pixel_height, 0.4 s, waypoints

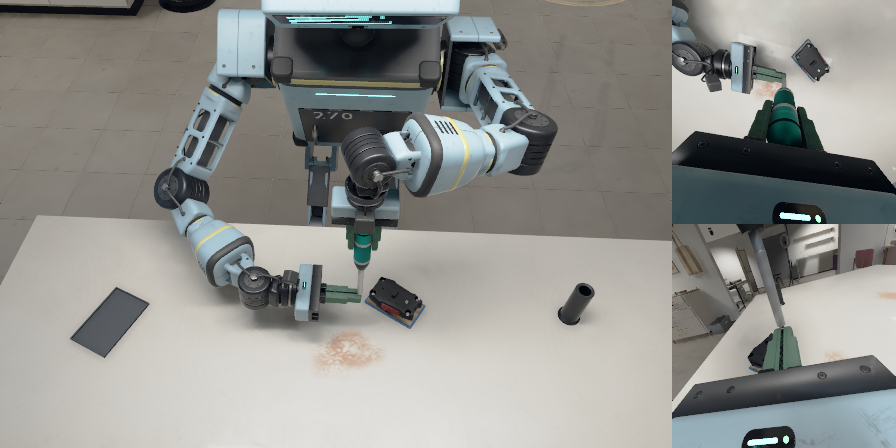R 36 971 599, 100 5 -6, -6 0 -100, 2. L 45 788 600, -1 100 -1, 100 0 -6, 32. Base. Camera 1073, 0 78 63, 100 0 0

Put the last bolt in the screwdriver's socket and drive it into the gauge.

R354293109500500500498 L362241286500500500468 B500500500
